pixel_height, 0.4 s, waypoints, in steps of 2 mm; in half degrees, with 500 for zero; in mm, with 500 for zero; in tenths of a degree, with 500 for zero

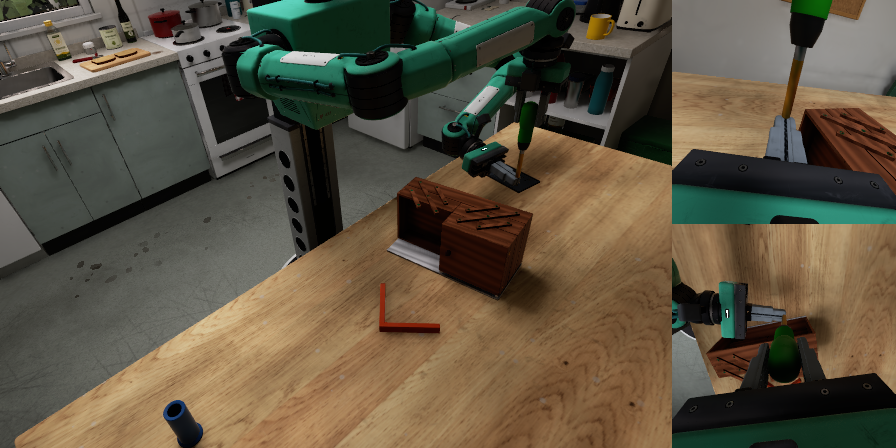R 385 434 880, 0 100 -1, 76 -1 -65, 34. L 379 594 885, 51 14 -85, -86 0 -51, 1. Base. Camera 1544, -6 61 79, 100 10 0

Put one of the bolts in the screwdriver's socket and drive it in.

R528115558502500500466 L513177476500499500499 B500501500
